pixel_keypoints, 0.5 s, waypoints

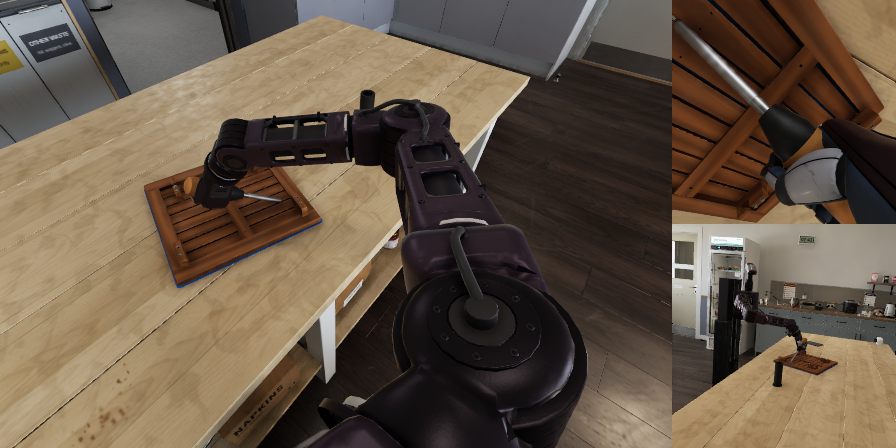R -261 -79 662, -62 -28 73, -12 96 26, 0, tips 31 51 88, 16 29 67, 5 25 65, -7 21 62, -18 23 63. Base. Head -51 50. Camera 1304, 0 -64 -77

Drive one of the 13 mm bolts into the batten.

R401453500378428499377442498t498510494i500507476m500514482r498513480l499512473 B500500500
